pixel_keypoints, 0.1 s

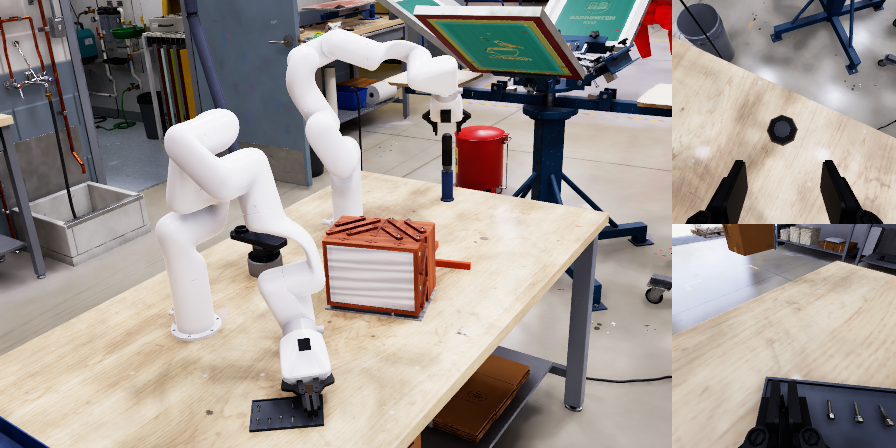R -50 359 1418, 17 76 -62, -99 12 -11, 6. L 364 -314 2313, 15 60 79, 98 1 -19, 62. Camera 907, -7 -92 -39

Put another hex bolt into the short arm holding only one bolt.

R466685499479762499469764500 L608316500
